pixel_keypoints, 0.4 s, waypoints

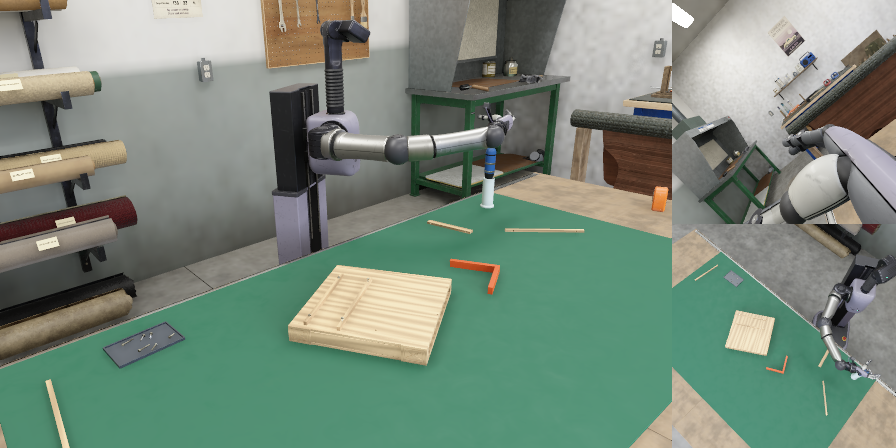R 533 -366 1771, -22 -42 88, 97 -15 18, 81, tips 13 -10 103, 20 89 104, 5 89 105, -8 34 55. Base. Camera 654, -4 -93 -37

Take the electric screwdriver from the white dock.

R673350498641339498668333498t500501500i500499500m500499500r500500500 B504511507
